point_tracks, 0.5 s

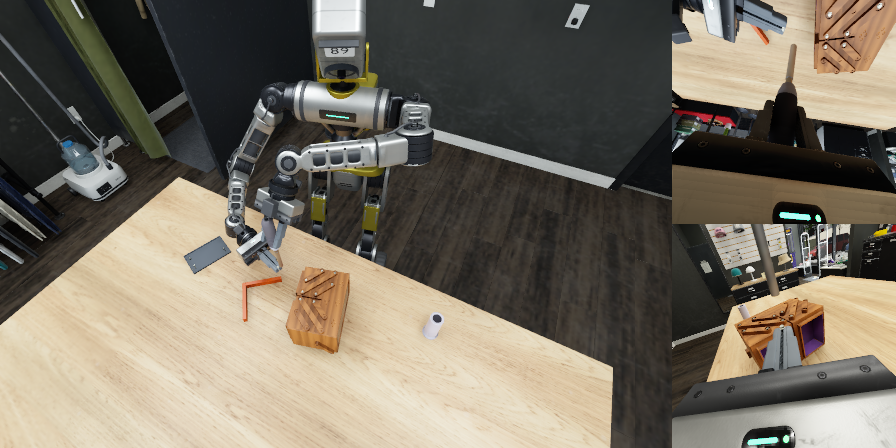R -177 128 970, 71 58 -39, -70 57 -43, 2. L -162 40 815, -28 88 38, 83 42 -37, 29. Base. Camera 1000, -3 -62 -78
0: (250.9, 241.6, 1.017)
1: (278.5, 263.6, 0.975)
2: (272.8, 268.3, 0.965)
10: (280.4, 195.0, 0.770)
11: (277.8, 243.3, 0.806)
12: (262.9, 234.7, 0.825)
base: (0.000, 0.000, 0.000)

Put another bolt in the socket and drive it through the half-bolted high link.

0: (250.9, 241.5, 1.017)
1: (278.3, 263.8, 0.974)
2: (273.1, 268.0, 0.966)
10: (276.0, 194.5, 0.794)
11: (272.0, 240.5, 0.832)
12: (260.5, 233.8, 0.847)
